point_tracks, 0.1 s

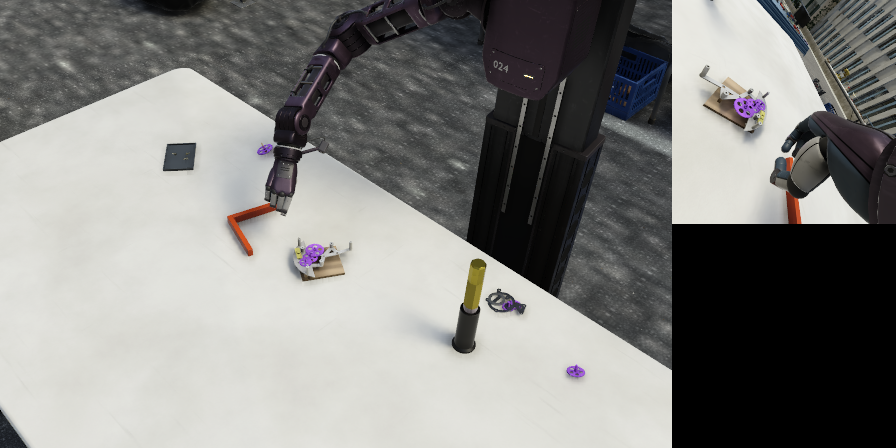R -118 -30 1667, -16 78 60, -7 60 -80, 2, tips 15 29 91, 15 50 92, 5 36 62, -9 34 55, -18 33 50. Base. Camera 1164, 1 -75 -66
0: (289.5, 166.0, 1.595)
1: (283.5, 207.1, 1.676)
2: (282.3, 212.8, 1.658)
3: (0.015, 0.029, 0.091)
4: (0.015, 0.050, 0.092)
5: (0.005, 0.036, 0.062)
6: (-0.009, 0.034, 0.055)
7: (-0.018, 0.033, 0.050)
base: (0.000, 0.000, 0.000)

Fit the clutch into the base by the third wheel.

0: (280.7, 156.7, 1.613)
1: (276.5, 197.1, 1.697)
2: (273.6, 202.5, 1.680)
4: (0.015, 0.049, 0.092)
